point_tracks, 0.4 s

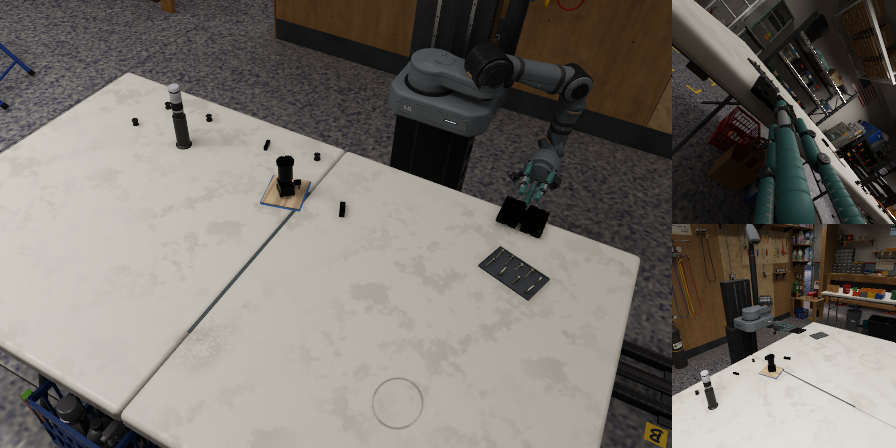R 542 -75 1645, -47 56 -69, 12 -73 -67, 36. Base. Camera 1098, 4 -71 -71
0: (537.3, 175.1, 1.727)
1: (524.2, 203.9, 1.663)
2: (530.9, 188.9, 1.626)
base: (0.000, 0.000, 0.000)

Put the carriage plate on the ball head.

0: (537.4, 175.3, 1.725)
1: (524.4, 204.4, 1.662)
2: (531.1, 189.4, 1.625)
